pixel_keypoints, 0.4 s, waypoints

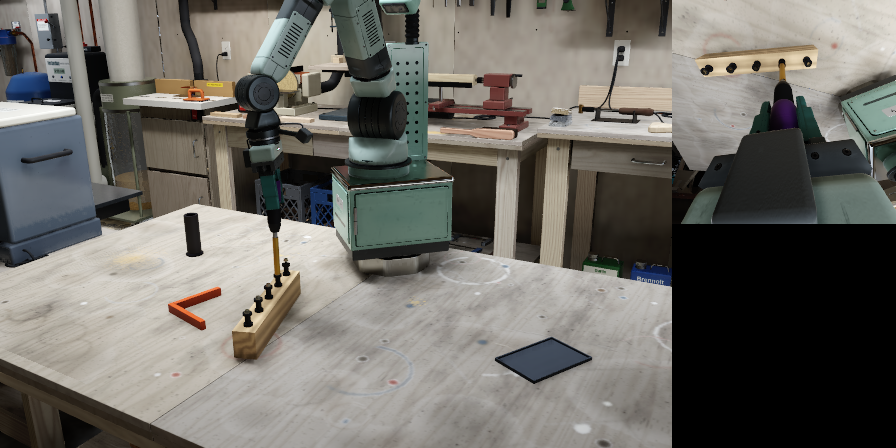R -128 -49 1389, 13 95 30, 11 -31 94, 35. Camera 627, -3 -95 -31

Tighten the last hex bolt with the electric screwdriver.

R429374499438460511440456488
